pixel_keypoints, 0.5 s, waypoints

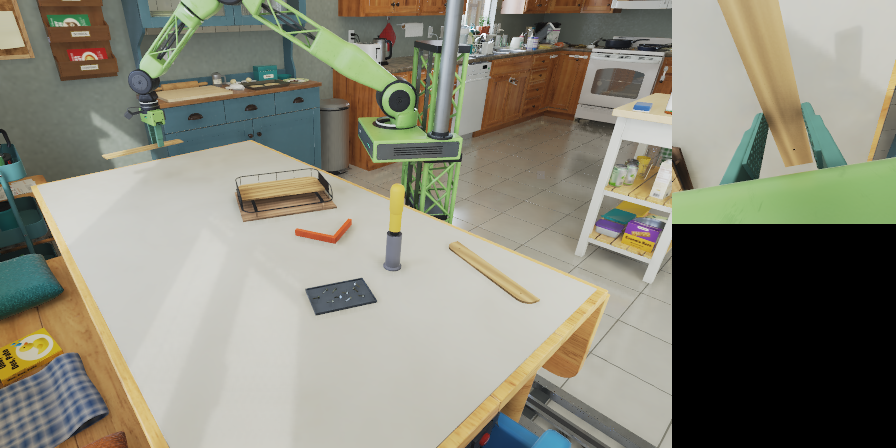R -700 -312 1602, 0 88 47, -71 -33 62, 44. Base. Camera 600, -1 -89 -47

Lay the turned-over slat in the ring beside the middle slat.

R316335500325382502320378498 B434598476
